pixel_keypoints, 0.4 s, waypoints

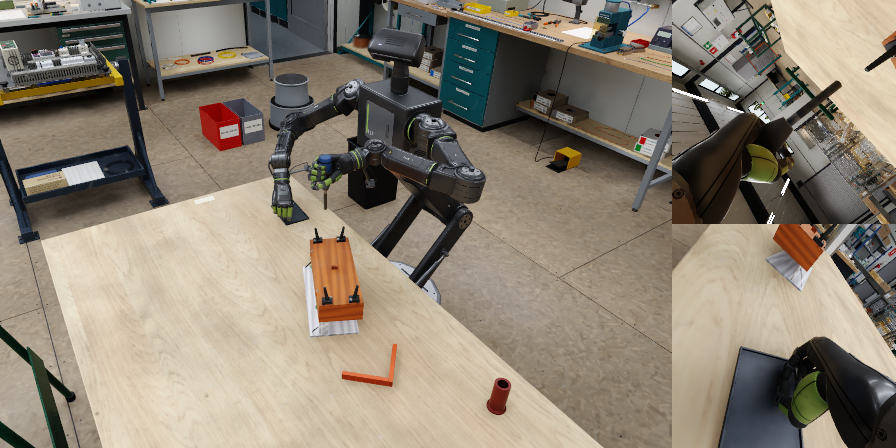R -181 -16 1986, -1 85 53, 13 53 -84, 0, tips 18 39 105, 20 52 107, 7 44 66, -10 42 59, -21 41 53. L -57 -109 1523, -45 58 -68, 88 15 -45, 0, tips 16 -43 124, 17 -52 123, 6 -42 78, -10 -39 74, -22 -37 72. Base. Camera 1103, 2 -83 -56

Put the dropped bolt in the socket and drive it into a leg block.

R445440494450481493449485493t500502499i500497498m500500500r500500500l501499500 L495408517477438519472437519t503486494i502511495m500499496r500498492l502498488 B500500500
